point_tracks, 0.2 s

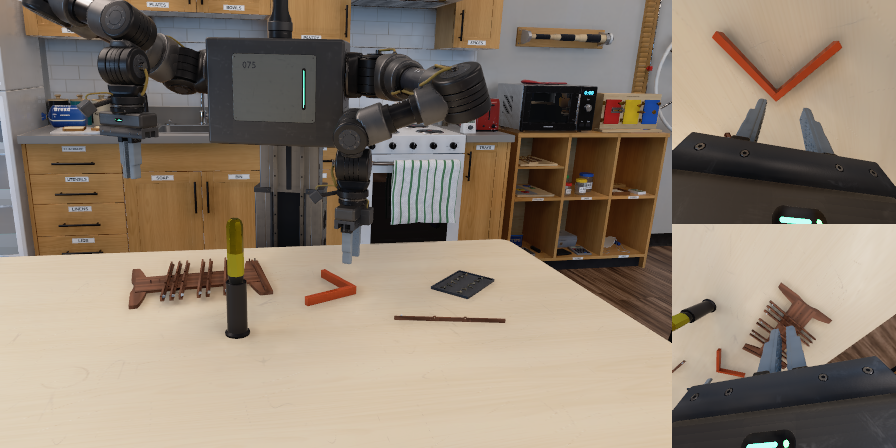R -415 -105 1146, -2 96 27, -90 -14 41, 8. L 35 70 1287, -2 96 27, 34 -25 91, 46. Base. Camera 503, 2 -96 -27
0: (126.6, 111.3, 1.114)
1: (136.4, 172.0, 1.141)
2: (125.8, 170.6, 1.152)
10: (351.6, 202.4, 1.255)
11: (354.6, 249.4, 1.317)
12: (345.4, 258.0, 1.257)
base: (0.000, 0.000, 0.000)

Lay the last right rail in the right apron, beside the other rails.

0: (126.3, 111.3, 1.115)
1: (136.3, 172.1, 1.140)
2: (125.4, 170.7, 1.152)
10: (351.6, 201.9, 1.256)
11: (354.5, 249.0, 1.318)
12: (345.4, 257.5, 1.258)
base: (-0.007, 0.000, 0.097)
